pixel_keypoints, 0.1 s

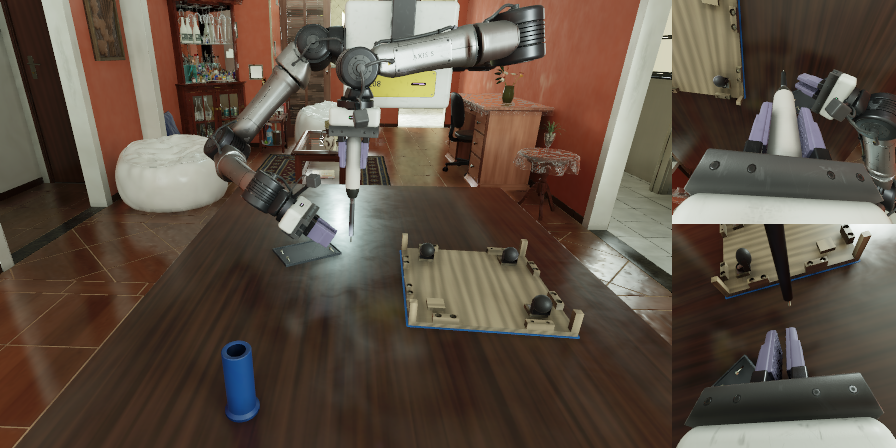R -19 28 910, 82 57 6, -20 38 -90, 9. L 35 -128 820, -2 93 36, -99 -7 12, 30. Base. Camera 466, 1 -92 -39

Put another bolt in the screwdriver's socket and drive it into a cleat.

R453448499490504516486513510 L537311484529405483540406488 B500500500
